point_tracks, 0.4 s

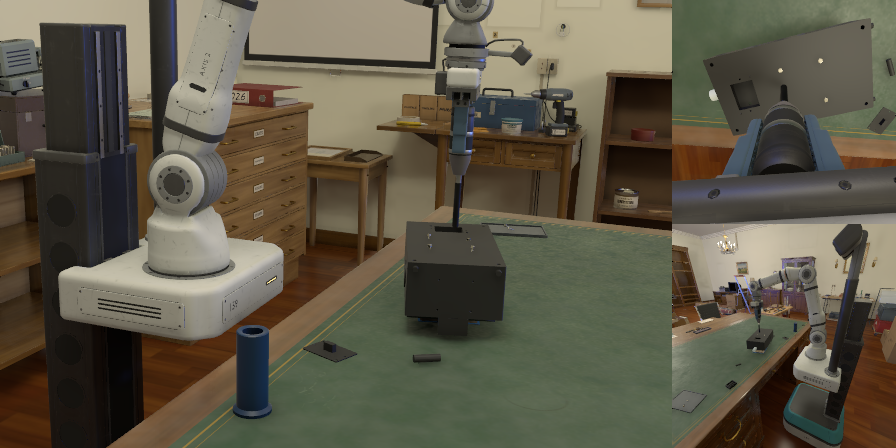R 200 -130 1327, -3 97 24, -22 23 -95, 37. Base. Camera 461, 3 -97 -24
0: (464.5, 66.9, 1.299)
1: (460.3, 140.2, 1.354)
2: (457.8, 145.0, 1.300)
base: (0.000, 0.000, 0.000)

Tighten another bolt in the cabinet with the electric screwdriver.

0: (443.4, 65.5, 1.300)
1: (438.9, 140.2, 1.338)
2: (437.8, 141.9, 1.319)
